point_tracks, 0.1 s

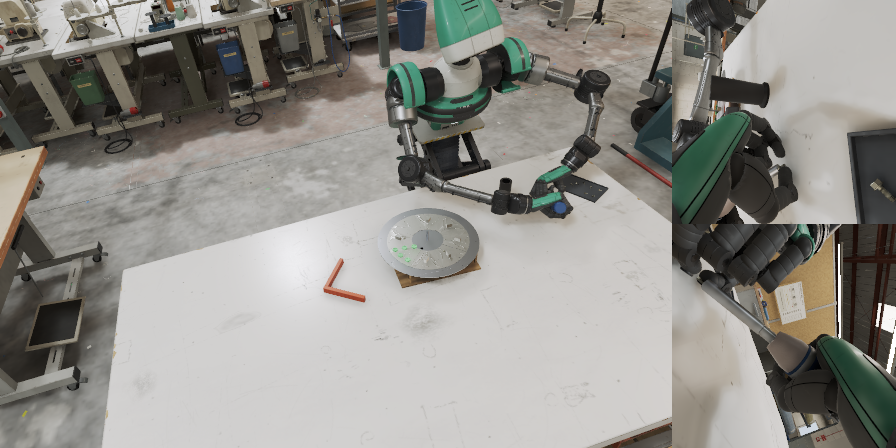R 726 -14 1431, 74 67 -2, 67 -73 -13, 0, tips 35 64 103, 20 37 69, 5 35 69, -9 31 65, -21 30 63. L 711 -67 1564, 0 98 18, 97 5 -23, 3, tips 17 -34 106, 19 -61 107, 6 -43 70, -10 -40 61, -21 -40 56. Base. Camera 1064, -13 -74 -66
0: (540.3, 192.5, 1.434)
1: (566.8, 220.9, 1.433)
2: (571.6, 216.2, 1.430)
3: (0.035, 0.064, 0.103)
4: (0.020, 0.037, 0.069)
5: (0.005, 0.035, 0.069)
6: (-0.009, 0.031, 0.065)
7: (-0.021, 0.030, 0.063)
10: (548.1, 167.7, 1.542)
11: (548.7, 203.4, 1.561)
12: (541.3, 203.2, 1.567)
13: (0.017, -0.034, 0.106)
14: (0.019, -0.061, 0.107)
15: (0.006, -0.043, 0.070)
16: (-0.010, -0.040, 0.061)
17: (-0.021, -0.040, 0.056)
base: (0.000, 0.000, 0.000)

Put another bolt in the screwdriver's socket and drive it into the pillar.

0: (540.3, 192.2, 1.433)
1: (566.7, 220.7, 1.432)
2: (571.5, 216.0, 1.430)
3: (0.034, 0.066, 0.102)
4: (0.021, 0.045, 0.057)
5: (0.005, 0.043, 0.058)
6: (-0.010, 0.041, 0.053)
7: (-0.021, 0.039, 0.047)
10: (547.9, 167.8, 1.543)
11: (548.6, 203.5, 1.561)
12: (541.1, 203.3, 1.567)
13: (0.017, -0.035, 0.106)
14: (0.018, -0.061, 0.108)
15: (0.006, -0.043, 0.073)
16: (-0.010, -0.040, 0.066)
17: (-0.021, -0.039, 0.060)
